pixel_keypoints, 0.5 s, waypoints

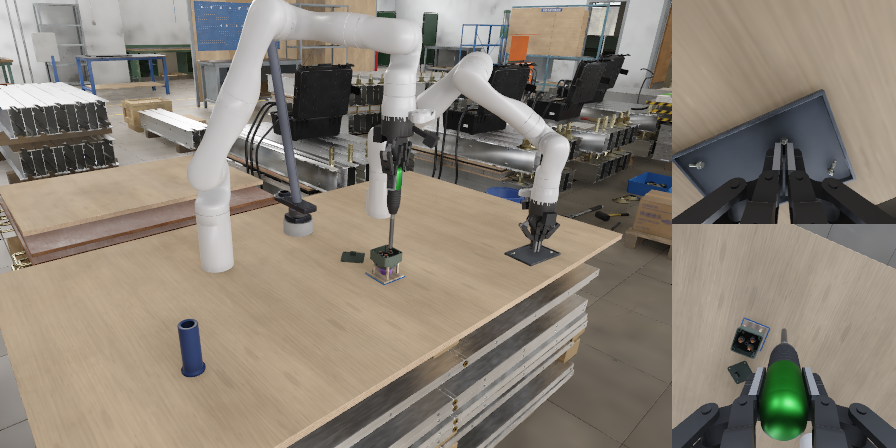R 139 -109 1117, 0 93 38, -50 32 -80, 32. L 623 62 1477, -1 93 36, 99 -5 14, 2. Camera 645, 1 -92 -38

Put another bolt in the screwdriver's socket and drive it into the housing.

R560353500561426496554433503 L702465490697521487692520490
